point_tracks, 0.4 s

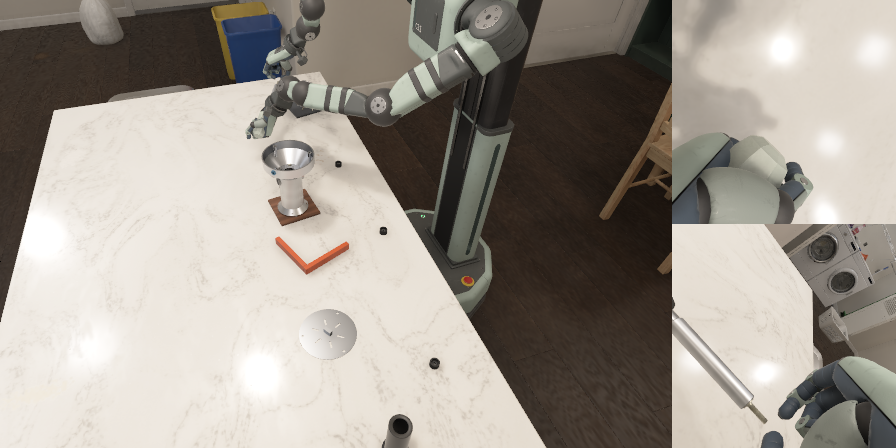R -181 -454 1449, -2 60 80, -99 -12 7, 6, tips 15 26 90, 15 53 91, 5 37 62, -8 34 55. L -271 -276 1367, -96 13 23, -26 -63 -73, 0, tips 31 -51 87, 17 -30 65, 5 -27 62, -7 -24 58. Base. Camera 1613, -1 -71 -70
0: (274.2, 43.8, 1.353)
1: (281.5, 78.9, 1.448)
2: (273.4, 78.1, 1.450)
3: (0.015, 0.026, 0.090)
4: (0.015, 0.053, 0.091)
5: (0.005, 0.037, 0.062)
6: (-0.008, 0.034, 0.055)
10: (281.6, 122.4, 1.338)
11: (242.3, 127.1, 1.359)
12: (245.0, 132.3, 1.374)
13: (0.031, -0.051, 0.087)
14: (0.017, -0.030, 0.065)
15: (0.005, -0.027, 0.062)
16: (-0.007, -0.024, 0.058)
base: (0.000, 0.000, 0.000)

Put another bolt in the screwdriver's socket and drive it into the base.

0: (277.6, 33.8, 1.315)
1: (284.4, 71.4, 1.408)
2: (276.1, 70.7, 1.409)
3: (0.015, 0.027, 0.090)
4: (0.015, 0.052, 0.091)
10: (283.0, 116.1, 1.274)
11: (241.0, 115.6, 1.291)
12: (243.0, 121.9, 1.304)
13: (0.028, -0.061, 0.082)
14: (0.017, -0.036, 0.043)
15: (0.005, -0.037, 0.046)
16: (-0.008, -0.035, 0.040)
